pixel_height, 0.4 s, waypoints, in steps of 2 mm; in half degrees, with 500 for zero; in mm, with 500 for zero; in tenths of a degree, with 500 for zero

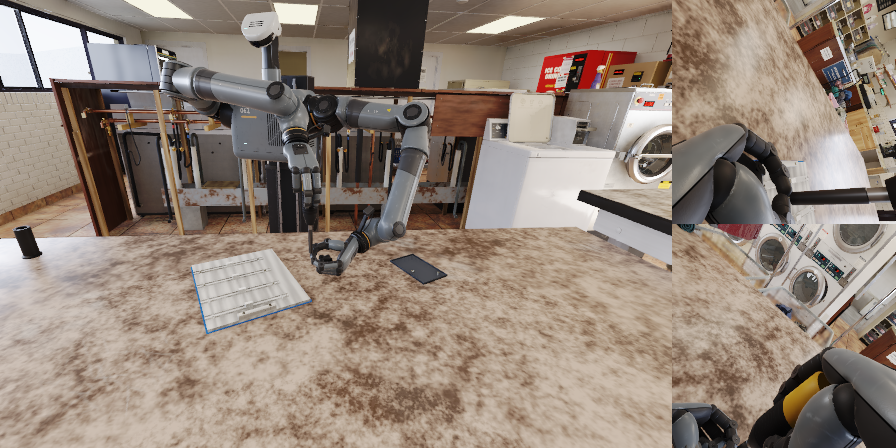R -58 234 713, 3 100 -4, 27 -5 -96, 27, tips 17 27 123, 26 70 125, 6 70 124, -14 42 56. L -59 386 708, -100 -3 -6, -4 -48 87, 0, tips 17 -39 107, 24 -51 109, 6 -44 70, -13 -40 63. Base. Camera 1245, 1 38 92, 100 -2 0

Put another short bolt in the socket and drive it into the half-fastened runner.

R309198506500493500485t504533487i500483495m499484494r500500500 L309255430t500498499i500502499m500500500r500500500
